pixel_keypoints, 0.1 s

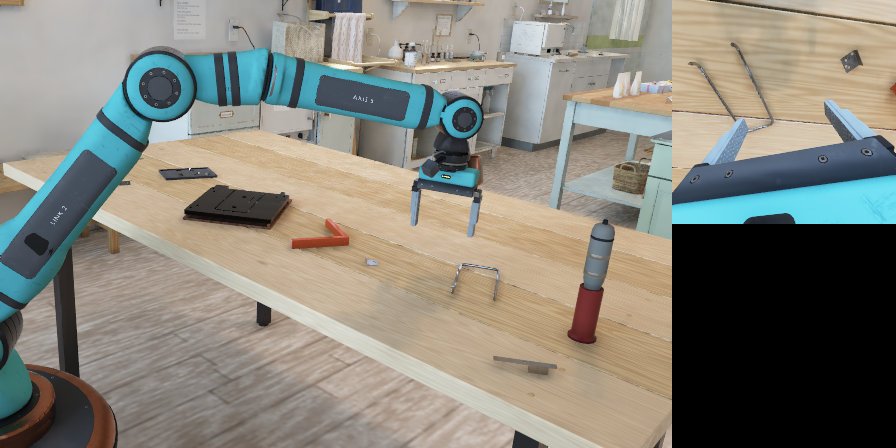R 216 2 1388, -7 94 33, -92 -19 35, 107. Base. Camera 1297, 7 -94 -32

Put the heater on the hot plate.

R634441488657537489596519487
